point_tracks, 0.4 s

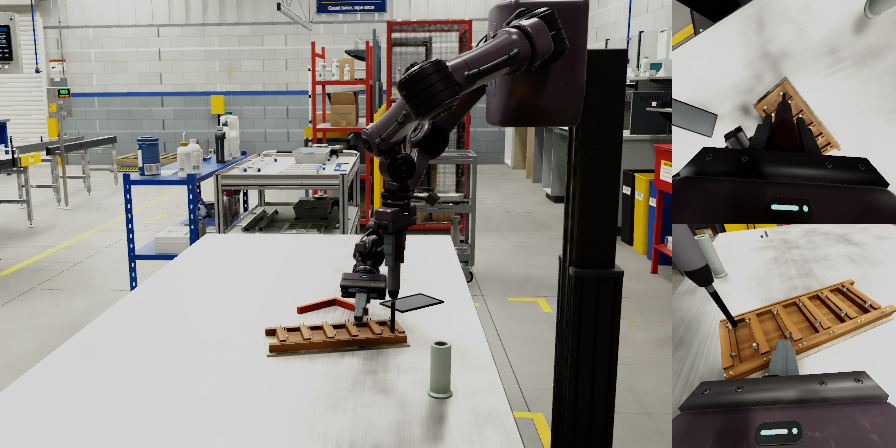R 54 218 1707, -15 67 -73, -98 -4 17, 0. L 131 79 1602, -1 98 17, -57 14 -81, 34. Base. Camera 1336, -1 -98 -19
0: (363.9, 278.2, 1.795)
1: (361.9, 314.7, 1.706)
2: (353.7, 314.2, 1.709)
10: (395.0, 205.5, 1.582)
11: (387.5, 260.6, 1.581)
12: (399.6, 256.4, 1.624)
base: (0.000, 0.000, 0.000)

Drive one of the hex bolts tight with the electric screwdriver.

0: (364.3, 279.5, 1.797)
1: (362.4, 316.5, 1.708)
2: (354.1, 316.0, 1.712)
10: (395.4, 209.6, 1.582)
11: (393.0, 263.3, 1.595)
12: (397.5, 261.5, 1.612)
